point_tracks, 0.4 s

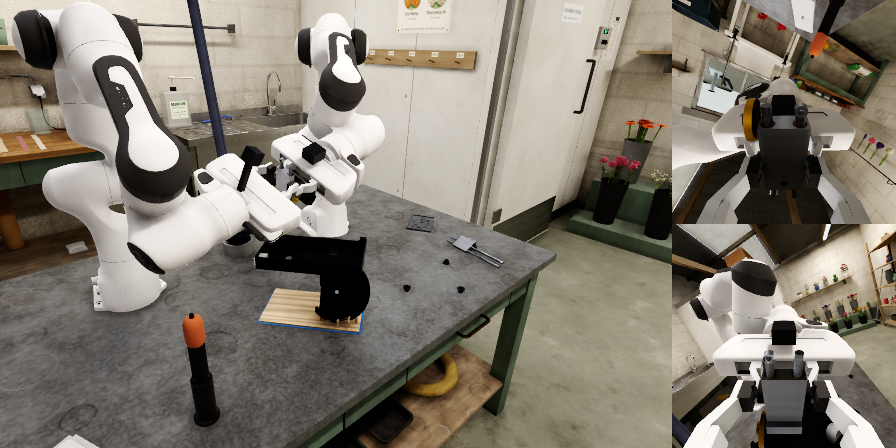R -107 -88 767, 67 -51 54, 73 60 -34, 49. L -93 -85 802, -67 50 -56, 73 59 -34, 36. Camera 649, 2 -91 -41
0: (228.2, 207.6, 0.702)
1: (267.2, 167.5, 0.779)
2: (291.4, 187.4, 0.756)
10: (328.9, 156.5, 0.868)
11: (298.4, 188.6, 0.792)
12: (279.0, 172.9, 0.811)

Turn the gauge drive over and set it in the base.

0: (208.0, 219.5, 0.672)
1: (249.6, 179.8, 0.758)
2: (276.5, 202.4, 0.731)
10: (332.4, 153.6, 0.874)
11: (300.9, 184.3, 0.801)
12: (284.9, 171.7, 0.816)
